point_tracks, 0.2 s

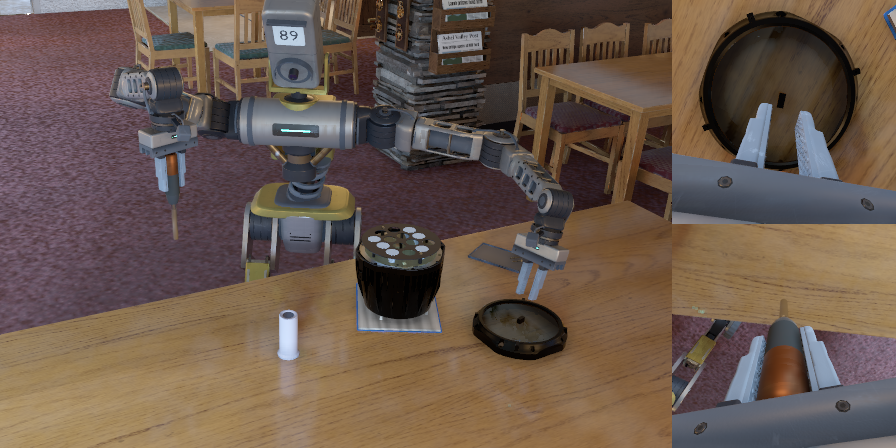R -340 -86 1612, -2 90 43, -69 29 -66, 31. L 428 151 1742, -24 94 24, -66 -34 67, 24. Base. Camera 991, 2 -90 -44
0: (166.8, 126.0, 1.560)
1: (180.8, 178.3, 1.628)
2: (160.5, 184.6, 1.595)
10: (542.3, 240.4, 1.713)
11: (518.3, 286.7, 1.757)
12: (534.3, 294.4, 1.728)
base: (0.000, 0.000, 0.000)

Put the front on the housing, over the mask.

0: (166.9, 125.6, 1.560)
1: (174.8, 179.8, 1.618)
2: (166.8, 182.3, 1.605)
10: (534.6, 242.5, 1.692)
11: (516.4, 287.8, 1.751)
12: (532.5, 295.5, 1.722)
